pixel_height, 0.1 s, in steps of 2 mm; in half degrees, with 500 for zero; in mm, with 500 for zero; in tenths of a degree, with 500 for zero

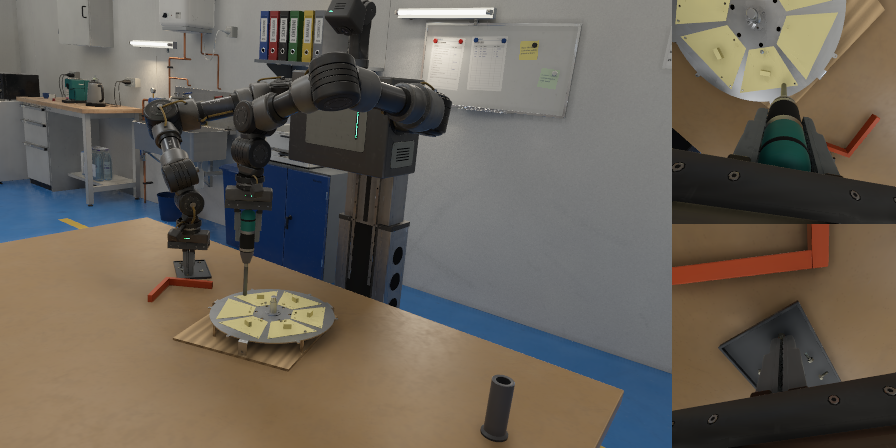R -385 578 1481, 0 100 0, -100 0 -6, 2. L -189 397 1278, -1 100 -1, -99 -1 -12, 36. Base. Camera 1353, 2 26 96, 100 -7 0

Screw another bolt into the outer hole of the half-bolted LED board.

R188270387500500500498 L247237476500500500464 B500500500
